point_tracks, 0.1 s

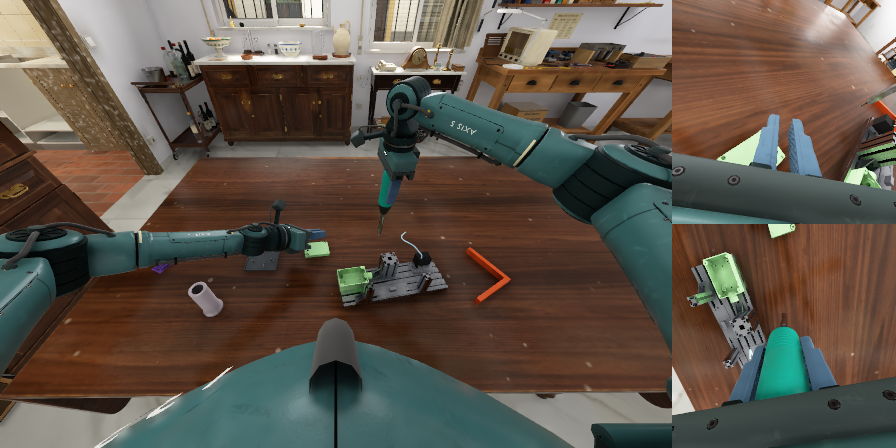R 126 -75 545, -1 70 71, -13 -71 69, 37. L -50 28 674, 70 -5 71, 71 20 -68, 12. Base. Head 0 45. Camera 570, 0 -71 -71
0: (397.1, 145.4, 0.459)
1: (390.3, 199.6, 0.525)
2: (383.7, 185.3, 0.565)
10: (283.9, 236.1, 0.588)
11: (321.8, 233.7, 0.663)
12: (314.7, 231.2, 0.685)
base: (0.000, 0.000, 0.000)
head: (-0.001, 0.787)

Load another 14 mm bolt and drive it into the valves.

0: (420.2, 146.7, 0.442)
1: (407.3, 197.8, 0.520)
2: (404.8, 192.5, 0.534)
10: (277.0, 232.6, 0.574)
11: (311.0, 233.5, 0.667)
12: (303.4, 233.5, 0.682)
